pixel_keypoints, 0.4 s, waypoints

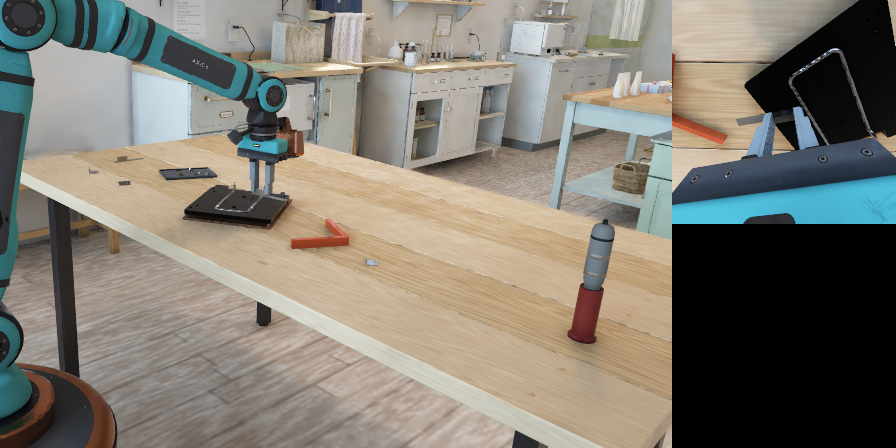R -176 -86 1628, -5 95 32, -88 -20 44, 28. Base. Camera 1297, 7 -94 -32

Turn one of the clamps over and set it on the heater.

R405362546409433551401431541
